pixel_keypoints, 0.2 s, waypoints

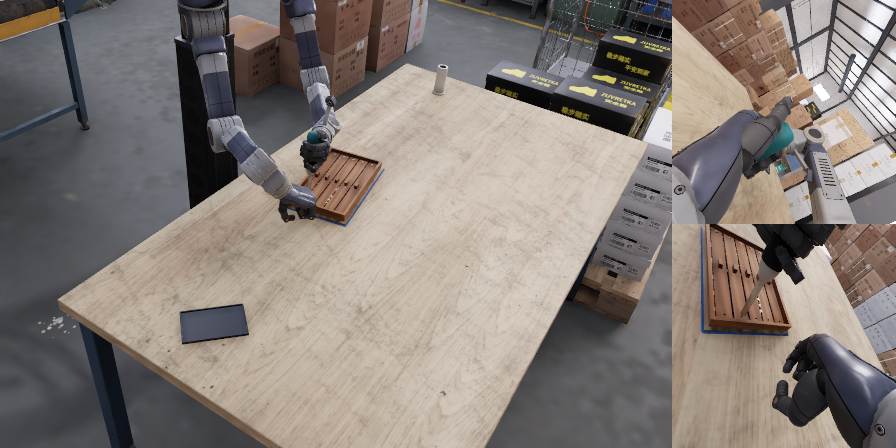R -102 -9 1693, -7 78 62, 88 -24 40, 4, tips 18 33 106, 18 61 108, 6 44 75, -10 40 66, -21 39 60. L -103 -201 1677, -73 16 -66, -64 -50 58, 0, tips 64 -97 78, 21 -41 86, 5 -33 76, -11 -30 68, -30 -50 77. Base. Camera 1115, 7 -78 -62

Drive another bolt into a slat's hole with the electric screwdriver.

R462438500456496499466491501t500500500i500499500m500500500r500500500l500500501 L494378500458381500462386500t500501502i501500495m500498495r500500497l500499500 B500500500
